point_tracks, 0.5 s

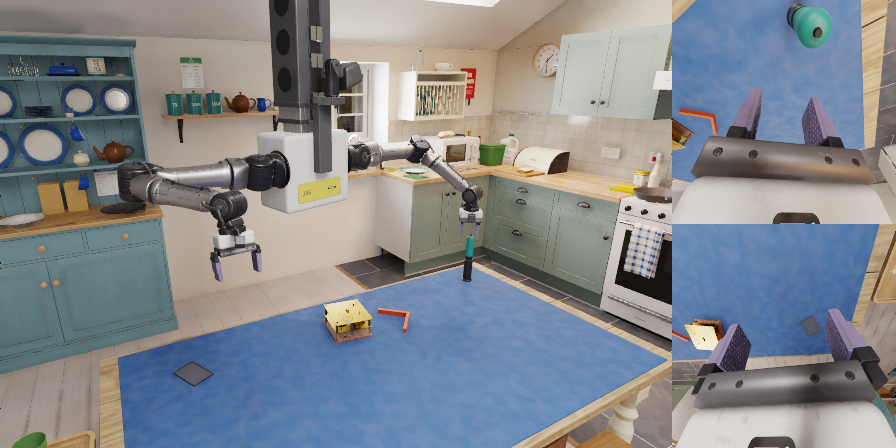R -254 123 1112, 10 98 17, -83 18 -52, 94. L 606 33 1940, 2 94 34, 99 4 -16, 52. Base. Camera 912, -1 -95 -31
0: (230.9, 225.0, 1.092)
1: (257.8, 265.2, 1.141)
2: (216.0, 275.4, 1.082)
10: (470.4, 205.0, 1.899)
11: (476.3, 230.5, 1.934)
12: (459.9, 229.9, 1.946)
base: (0.000, 0.000, 0.000)

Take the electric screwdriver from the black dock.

10: (475.7, 202.9, 1.933)
11: (481.3, 227.9, 1.969)
12: (465.6, 228.0, 1.971)
